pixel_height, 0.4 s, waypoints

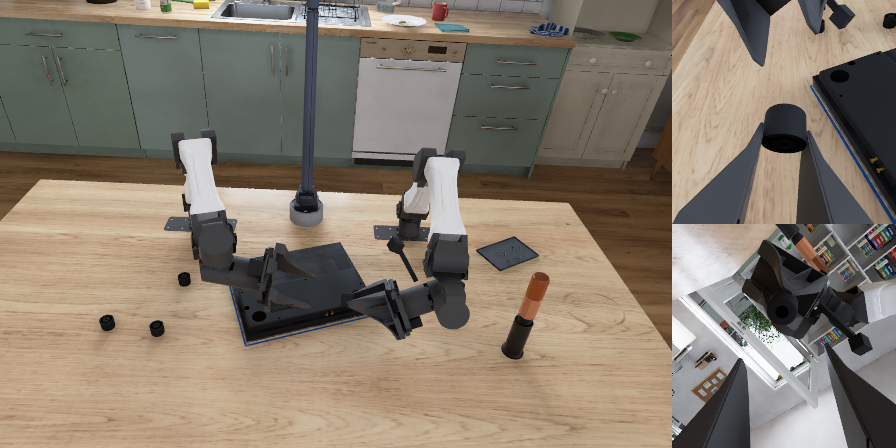R -21 663 694, 99 13 -7, 13 -50 86, 56. L 69 683 695, -92 38 -10, 4 34 94, 28. Camera 850, 3 58 81, 100 -5 0

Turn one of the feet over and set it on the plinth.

R313292182501500501500 L344298174505500505497
